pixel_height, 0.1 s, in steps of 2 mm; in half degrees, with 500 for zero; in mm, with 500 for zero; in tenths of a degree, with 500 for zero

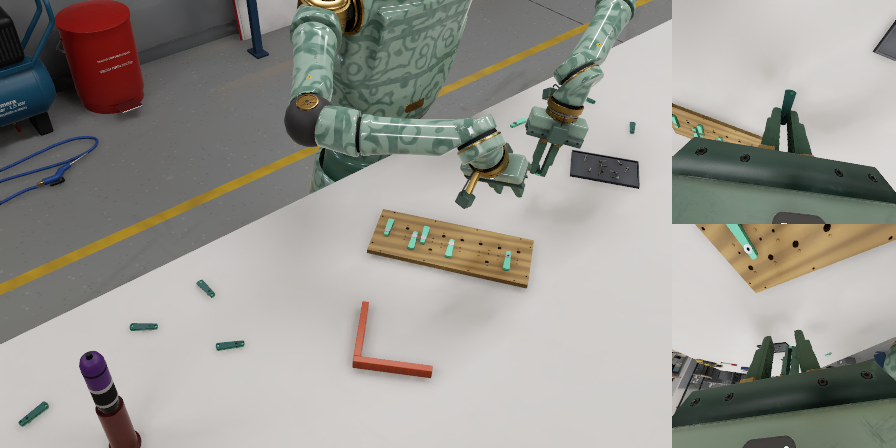R 335 822 983, 47 81 36, -81 23 54, 30. L 428 867 1102, -19 97 -16, 96 16 -22, 11. Base. Camera 1704, 0 68 73, 100 -1 0

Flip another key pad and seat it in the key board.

R506165451526507480500 L536154430478517520496 B500500500
